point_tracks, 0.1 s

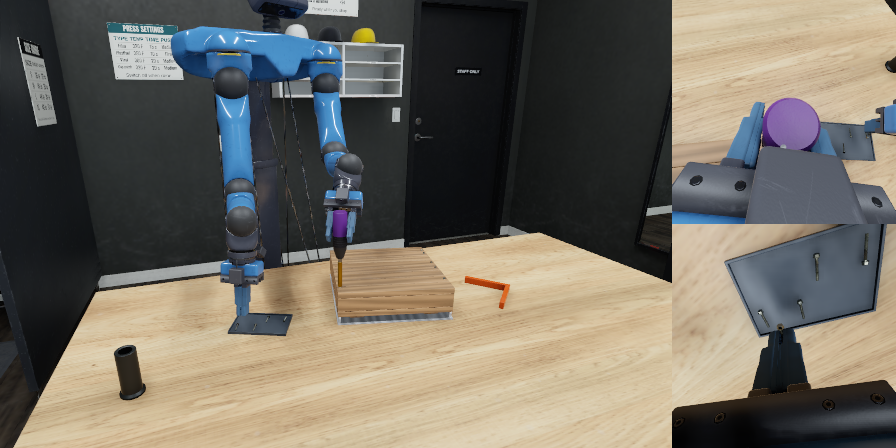R -233 214 992, -2 99 13, 99 4 -15, 2. L 8 28 976, -13 83 -54, -99 -5 16, 41. Base. Camera 1317, -1 -95 -30
0: (241.3, 261.7, 0.976)
1: (237.7, 308.3, 0.994)
2: (246.0, 308.9, 0.991)
10: (343.7, 195.7, 1.041)
11: (326.0, 233.7, 0.981)
12: (350.3, 235.0, 0.971)
base: (0.000, 0.000, 0.000)

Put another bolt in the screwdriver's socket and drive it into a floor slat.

0: (241.4, 262.1, 0.976)
1: (237.5, 308.7, 0.993)
2: (246.4, 309.3, 0.990)
10: (343.8, 197.1, 1.042)
11: (328.2, 235.4, 0.981)
12: (348.6, 236.4, 0.973)
